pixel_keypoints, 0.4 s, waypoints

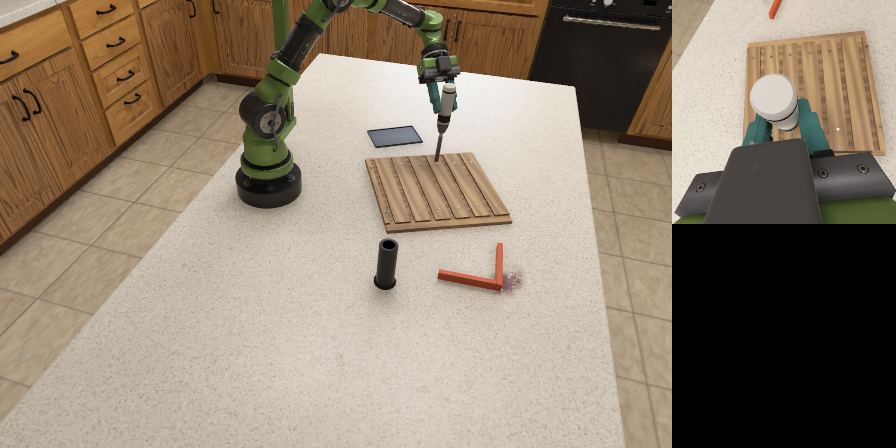R 277 -298 1232, 17 98 -7, -97 15 -19, 33. Camera 772, 1 -75 -66

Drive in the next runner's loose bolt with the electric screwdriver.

R581254491603318496589323492
